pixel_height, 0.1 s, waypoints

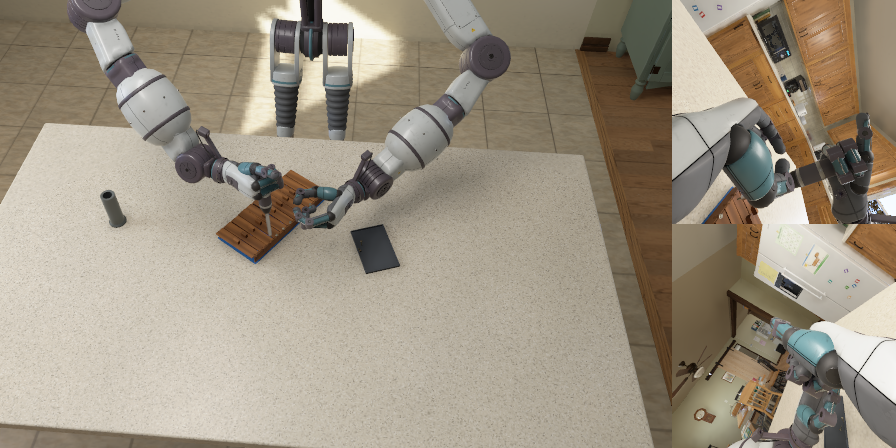R -98 1096 1060, 96 -5 26, 26 2 -97, 0, tips 85 117 98, 32 44 79, 7 43 72. L -99 1194 1030, -99 -13 -7, -5 -9 99, 1, tips 24 -43 133, 27 -74 136, 9 -54 93. Base. Camera 1376, 1 77 63, 100 -1 0

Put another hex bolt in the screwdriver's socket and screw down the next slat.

R291175263500499501500t499501500i500502496m500504497 L292205184500500500500t500500500i500500500m500500500 B500500500
